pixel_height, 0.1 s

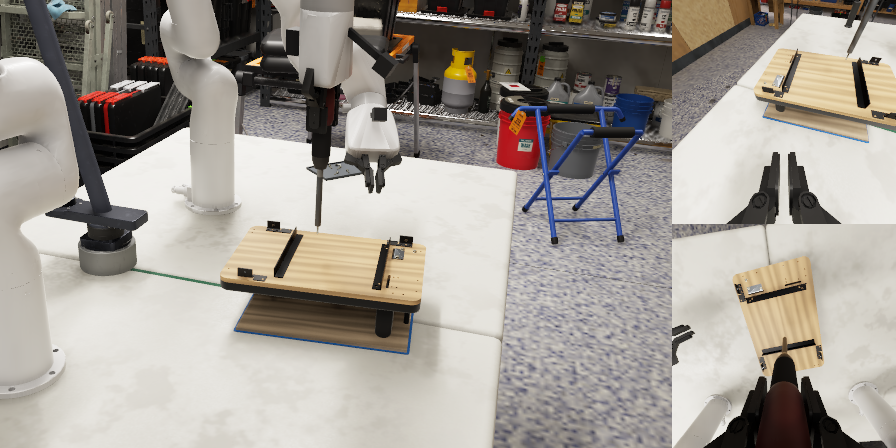R -6 272 1021, 0 100 1, -37 1 -93, 34. L 98 456 1250, 8 62 -78, -99 -1 -11, 8. Camera 610, 2 40 91, 100 -5 0

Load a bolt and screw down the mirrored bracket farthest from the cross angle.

R291118335500480500466 L378175146519473504501
